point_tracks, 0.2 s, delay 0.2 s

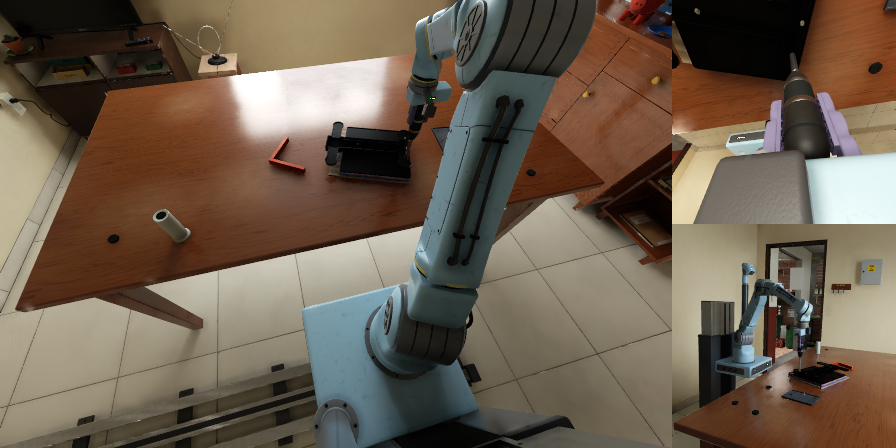R 211 -290 695, 0 53 85, 97 -20 13, 33. Base. Camera 624, 0 -54 -84
0: (424.5, 73.1, 0.593)
1: (402.3, 119.5, 0.691)
2: (420.2, 116.7, 0.698)
base: (0.000, 0.000, 0.000)

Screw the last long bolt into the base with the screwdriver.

0: (424.7, 72.2, 0.591)
1: (408.2, 118.0, 0.692)
2: (415.0, 116.9, 0.694)
